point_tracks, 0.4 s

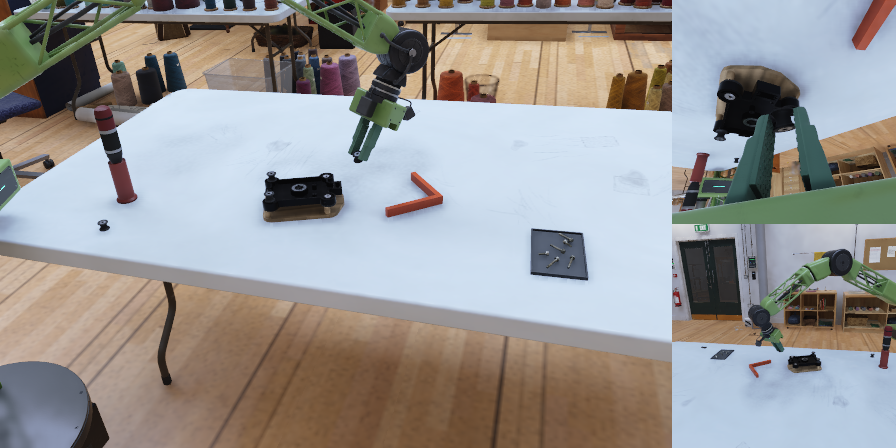R 44 -140 1277, -37 89 26, 65 45 -61, 21. Base. Camera 653, -7 -85 -52
0: (377.5, 104.9, 1.246)
1: (349.4, 154.1, 1.290)
2: (362.2, 161.3, 1.265)
base: (0.000, 0.000, 0.000)

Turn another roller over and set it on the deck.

0: (359.6, 113.9, 1.302)
1: (326.7, 157.6, 1.332)
2: (333.8, 163.1, 1.307)
